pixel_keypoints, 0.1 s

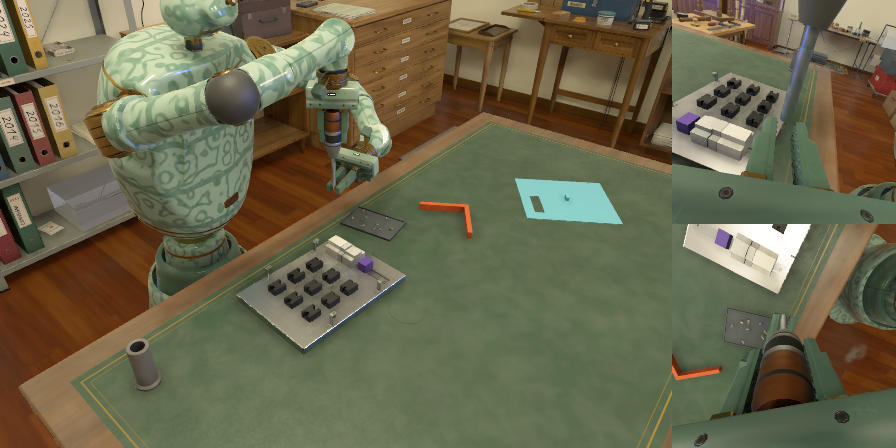R -6 -198 1166, 1 83 56, -100 -5 8, 38. L -1 -91 1252, -52 63 -58, -85 -30 44, 15. Base. Camera 775, -1 -82 -57

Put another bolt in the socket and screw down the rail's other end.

R496289500507368500486366499 L523402500494441499504445501
